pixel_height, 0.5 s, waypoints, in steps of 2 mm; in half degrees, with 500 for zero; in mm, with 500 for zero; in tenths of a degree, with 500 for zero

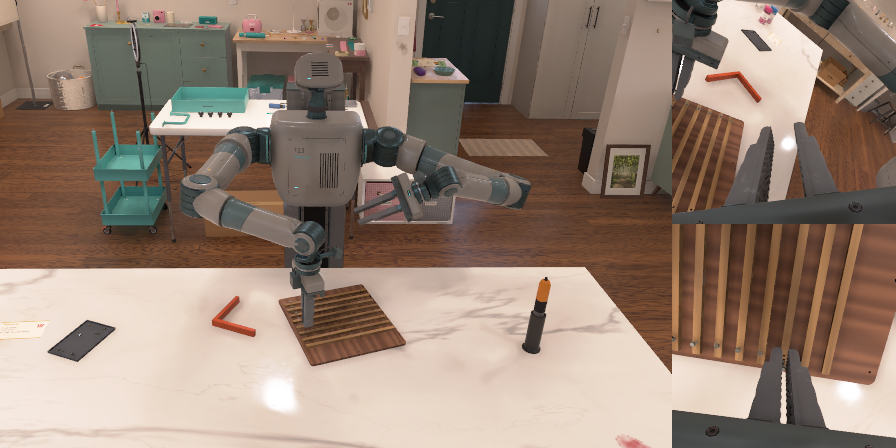R -52 964 1321, 0 100 5, 36 4 -93, 6. L 89 748 1531, -91 42 -3, -32 -65 69, 24. Base. Camera 1775, 1 45 89, 100 -3 0

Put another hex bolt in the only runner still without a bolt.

R307322402500500500495 L359215514 B500499500
